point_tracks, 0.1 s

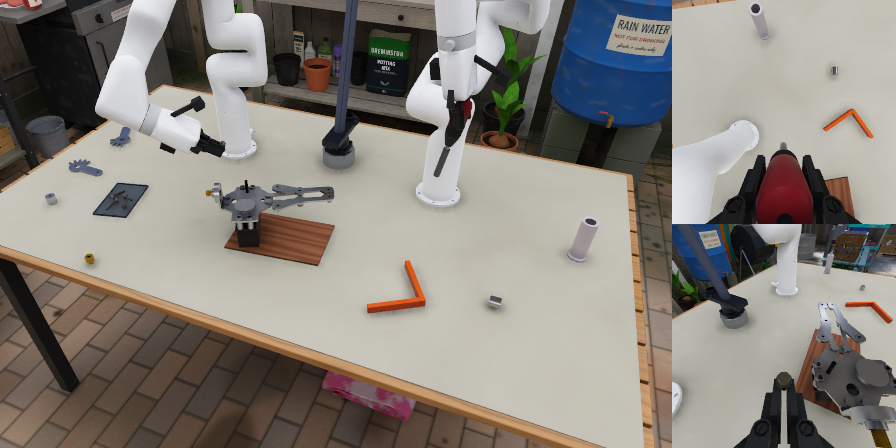R -309 -194 1306, 83 34 44, 14 64 -76, 5. L 269 -240 1120, 18 79 58, -46 59 -66, 36. Camera 881, 0 -77 -64
0: (166.7, 126.4, 1.254)
1: (213.2, 143.7, 1.316)
2: (212.8, 148.9, 1.297)
10: (456.6, 58.1, 1.050)
11: (455.3, 118.2, 1.101)
12: (463.0, 106.4, 1.139)

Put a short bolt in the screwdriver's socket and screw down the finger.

0: (167.4, 127.1, 1.255)
1: (214.1, 144.4, 1.314)
2: (213.8, 148.5, 1.299)
10: (433.6, 51.4, 1.056)
11: (433.6, 108.3, 1.118)
12: (437.8, 104.7, 1.130)
